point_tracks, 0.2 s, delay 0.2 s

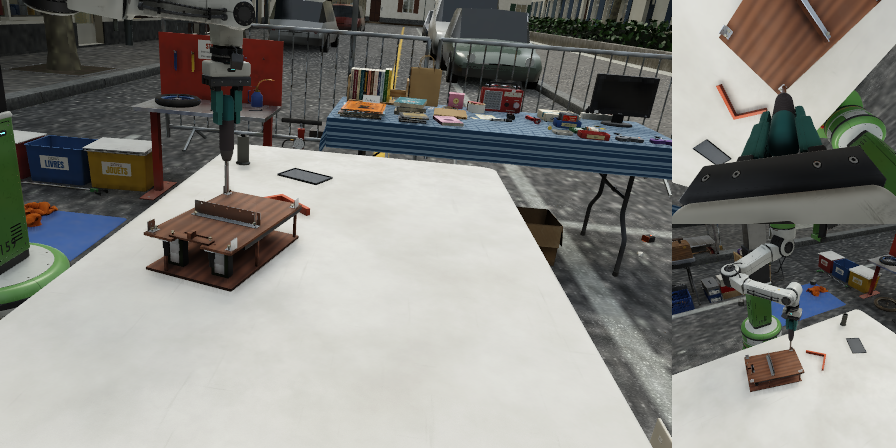R -245 -238 1242, -7 93 36, -82 16 -55, 32. Base. Camera 1266, 7 -93 -36
0: (225.4, 61.6, 1.199)
1: (236.4, 116.5, 1.257)
2: (214.8, 117.6, 1.228)
base: (0.000, 0.000, 0.000)

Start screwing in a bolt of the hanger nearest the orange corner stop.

0: (225.7, 64.0, 1.200)
1: (229.9, 119.0, 1.249)
2: (221.7, 119.5, 1.238)
